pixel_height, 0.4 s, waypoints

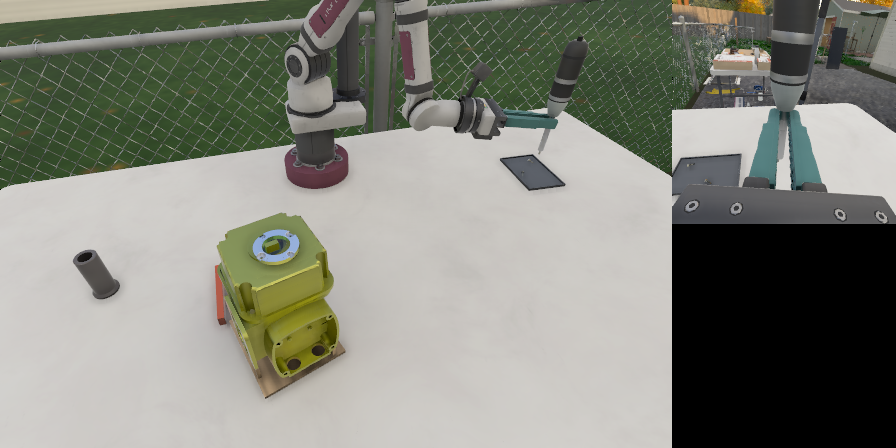R 392 337 673, 99 10 -3, -3 1 -100, 9. Camera 561, -2 65 76, 100 4 0

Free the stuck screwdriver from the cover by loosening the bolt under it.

R561120166500495500491
